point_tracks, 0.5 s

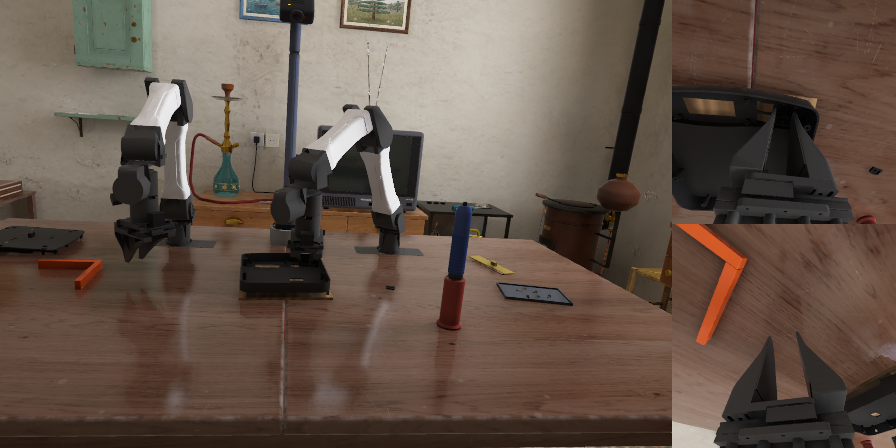R -450 70 1042, -6 97 23, 55 -16 82, 31. L -76 91 1145, -8 92 38, 100 5 8, 21. Camera 386, 7 -97 -23
0: (130.7, 201.8, 1.014)
1: (122.4, 257.2, 1.021)
2: (143.2, 252.2, 1.063)
10: (306.8, 214.6, 1.100)
11: (312.5, 260.6, 1.147)
12: (295.8, 259.8, 1.144)

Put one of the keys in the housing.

0: (130.7, 201.8, 1.014)
1: (122.5, 257.2, 1.021)
2: (143.2, 252.2, 1.063)
10: (307.7, 215.3, 1.101)
11: (312.8, 261.1, 1.148)
12: (296.4, 260.4, 1.144)
